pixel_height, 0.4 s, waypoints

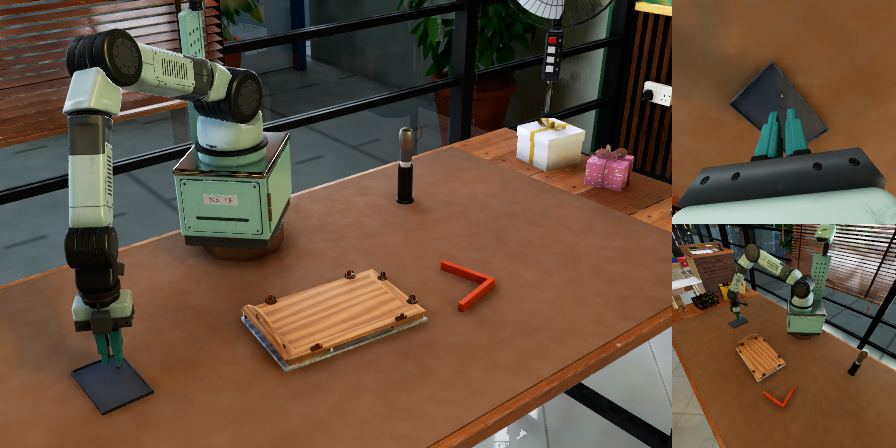R -419 826 1137, 0 100 1, 99 0 14, 11. Camera 875, -1 45 89, 100 2 0

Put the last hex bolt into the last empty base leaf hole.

R116365017500500500501
